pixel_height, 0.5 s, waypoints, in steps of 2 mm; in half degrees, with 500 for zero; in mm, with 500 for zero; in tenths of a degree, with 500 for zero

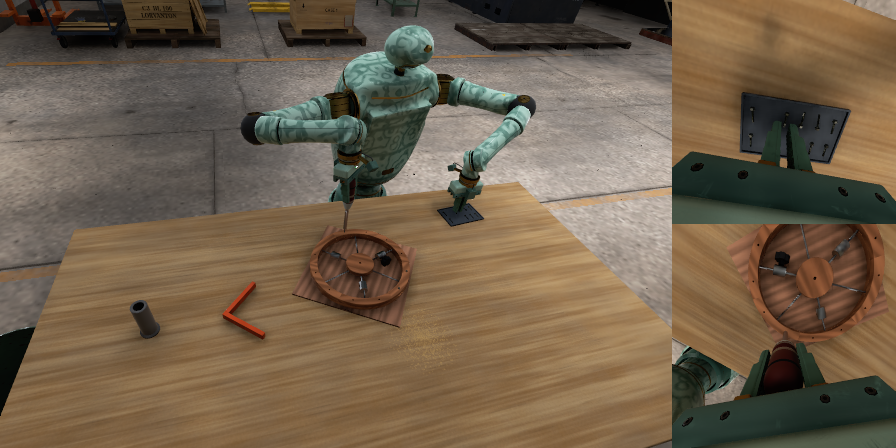R 84 676 895, 8 100 -5, -50 0 -86, 35. L 515 844 1067, 0 100 0, 96 0 29, 9. Base. Camera 1631, 4 66 75, 100 -6 0

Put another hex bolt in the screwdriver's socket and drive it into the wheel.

R348197471500500500490 L456210388500499500501
